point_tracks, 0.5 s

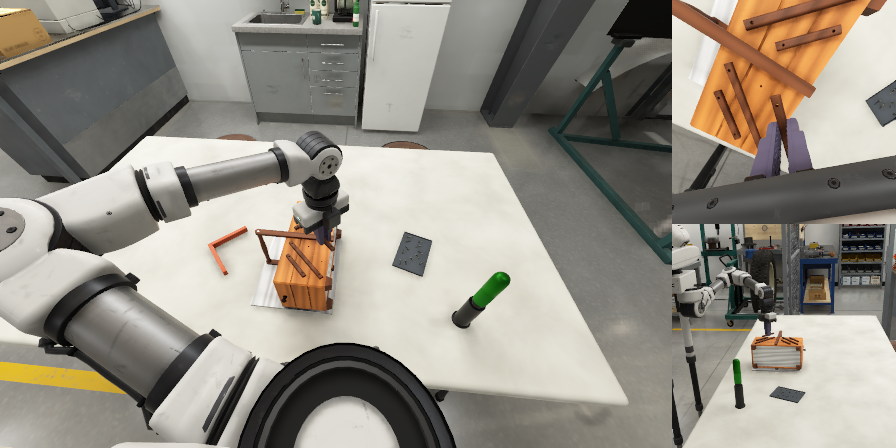R -29 31 598, 1 65 76, 79 -47 40, 9. Base. Head 5 49. Camera 688, 0 -65 -76
0: (320.2, 199.2, 0.507)
1: (317.7, 239.3, 0.592)
2: (327.6, 233.3, 0.604)
base: (0.000, 0.000, 0.000)
head: (0.094, 0.857)

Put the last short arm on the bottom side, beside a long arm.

0: (311.9, 205.4, 0.518)
1: (310.6, 243.6, 0.603)
2: (319.6, 238.1, 0.614)
